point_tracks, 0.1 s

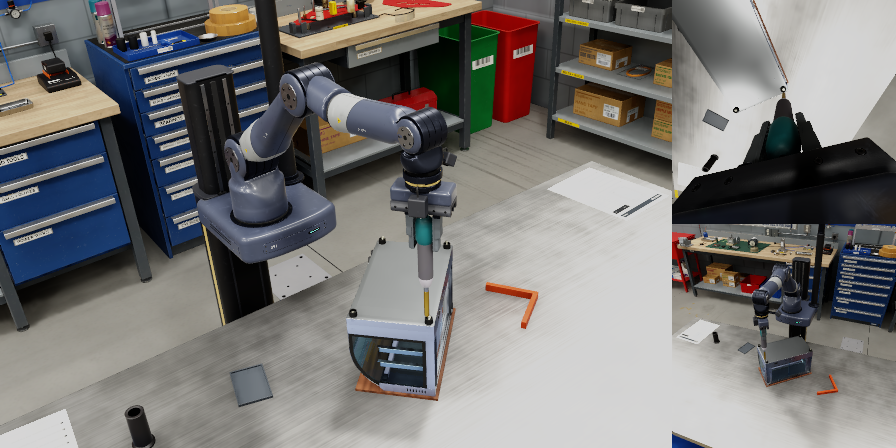R 165 34 1311, 9 86 50, 92 12 -37, 35. Base. Camera 1088, -9 -86 -50
0: (422.1, 184.0, 1.251)
1: (409.6, 239.4, 1.321)
2: (438.0, 243.1, 1.301)
base: (0.000, 0.000, 0.000)

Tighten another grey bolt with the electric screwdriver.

0: (422.8, 183.3, 1.252)
1: (419.1, 239.9, 1.316)
2: (429.7, 241.3, 1.309)
